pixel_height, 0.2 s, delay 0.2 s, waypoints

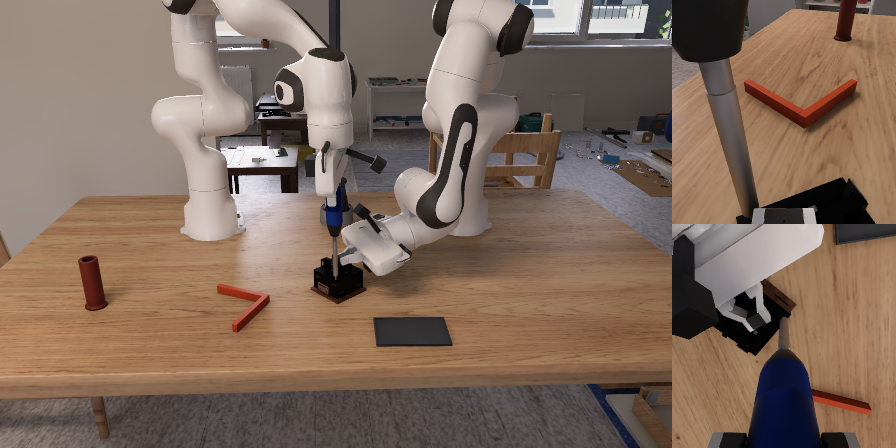R -6 378 1069, 4 100 3, -14 4 -99, 34. L 15 540 1104, -90 24 -36, -37 0 93, 0. Camera 631, 0 38 92, 100 0 0

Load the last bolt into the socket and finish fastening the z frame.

R333197246500500500466 L343258088501500499501
